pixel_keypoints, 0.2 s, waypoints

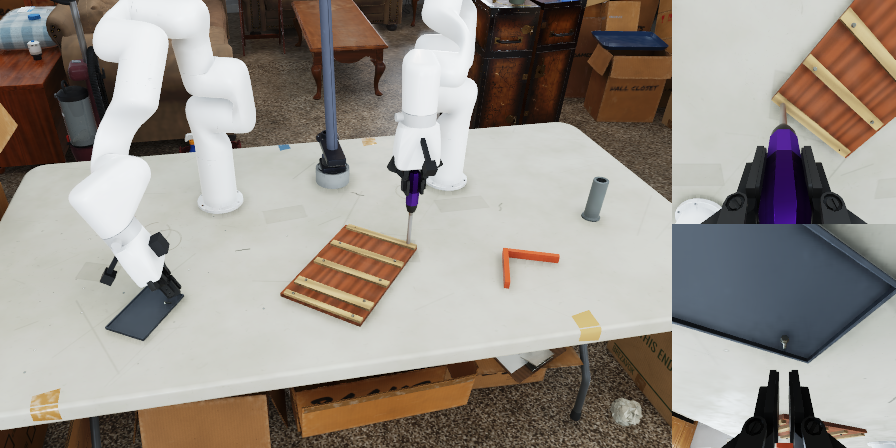R -358 132 1238, 42 72 55, -12 -56 82, 8. L 179 -94 1334, 0 85 52, -98 10 -17, 27. Camera 861, 0 -83 -56

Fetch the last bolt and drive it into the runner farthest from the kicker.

R299532500332597498334583502 L580368503571440504581439501
